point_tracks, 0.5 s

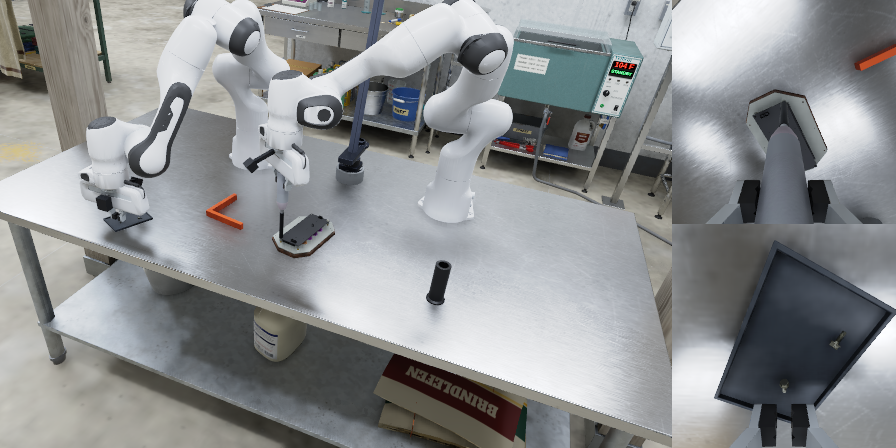R -621 -24 1444, -9 84 54, 94 25 -24, 10. L -139 -110 1327, -9 84 53, -56 -49 67, 32. Camera 842, 8 -84 -54
0: (110.7, 177.4, 1.379)
1: (112.7, 213.4, 1.448)
2: (121.4, 216.0, 1.440)
10: (283.7, 138.2, 1.264)
11: (277.2, 176.7, 1.345)
12: (286.8, 185.2, 1.310)

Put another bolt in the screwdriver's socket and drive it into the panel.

0: (111.3, 181.0, 1.385)
1: (113.2, 216.8, 1.453)
2: (121.9, 219.4, 1.446)
10: (283.6, 138.2, 1.264)
11: (280.1, 179.3, 1.334)
12: (283.8, 182.5, 1.321)
